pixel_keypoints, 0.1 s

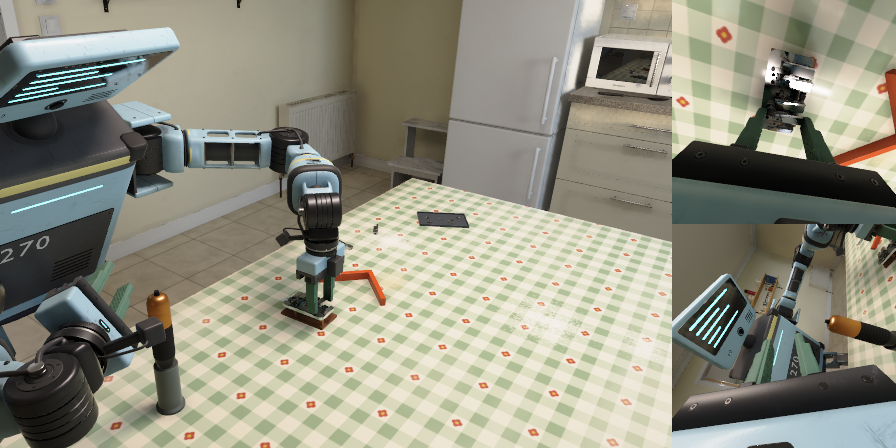R -293 76 716, -7 -47 88, 45 77 45, 30. L -33 163 1149, -2 91 41, 54 -33 78, 49. Base. Camera 1429, 3 -91 -41

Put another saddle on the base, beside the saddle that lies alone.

L484540501491606499475625503
